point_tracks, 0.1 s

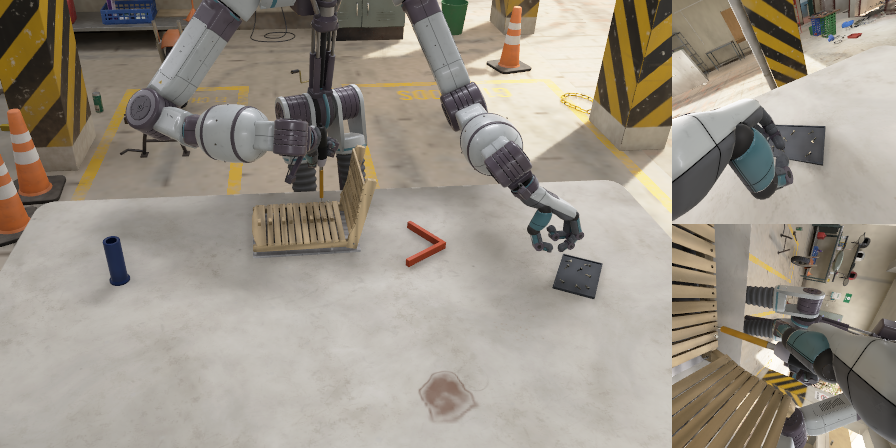R 23 -189 1750, 84 19 51, -42 -39 82, 0, tips 84 117 98, 31 60 101, 7 50 88. L 523 65 1563, 6 93 37, -99 10 -10, 1, tips 24 -42 133, 27 -74 135, 9 -54 93. Base. Camera 966, 0 -84 -54
0: (304.9, 141.6, 1.688)
1: (345.0, 153.9, 1.741)
2: (341.8, 151.6, 1.758)
3: (0.084, 0.117, 0.098)
4: (0.031, 0.060, 0.101)
5: (0.007, 0.050, 0.088)
10: (556.5, 203.1, 1.519)
11: (548.8, 250.6, 1.562)
12: (557.4, 249.7, 1.564)
13: (0.024, -0.042, 0.133)
14: (0.027, -0.074, 0.135)
15: (0.009, -0.054, 0.093)
base: (0.000, 0.000, 0.000)

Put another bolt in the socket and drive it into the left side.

0: (305.0, 141.3, 1.688)
1: (344.9, 153.8, 1.741)
2: (341.8, 151.5, 1.758)
3: (0.083, 0.118, 0.098)
4: (0.032, 0.058, 0.097)
5: (0.007, 0.052, 0.083)
10: (572.0, 207.4, 1.515)
11: (564.2, 253.7, 1.564)
12: (572.2, 251.9, 1.569)
